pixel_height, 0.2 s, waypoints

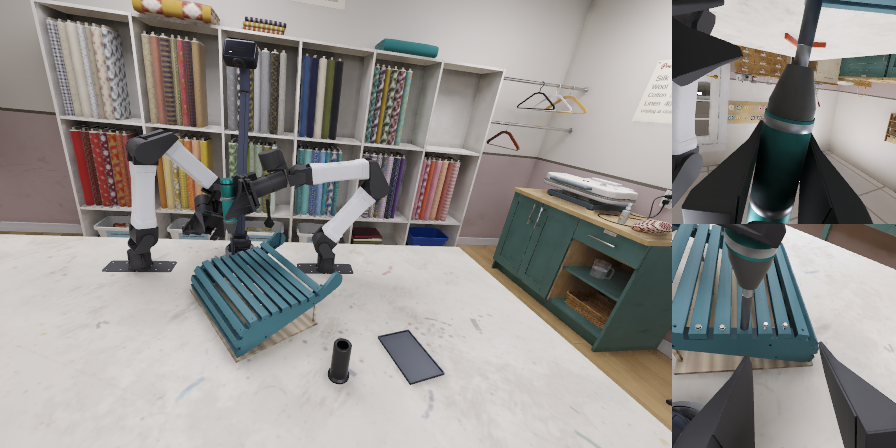R -337 413 858, 39 40 -83, -75 -39 -54, 62. L -280 335 821, -79 29 -54, 54 -7 -84, 37. Camera 556, 4 37 93, 99 -11 0

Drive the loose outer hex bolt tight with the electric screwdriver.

R213231143500500500499 L227214221500500500490
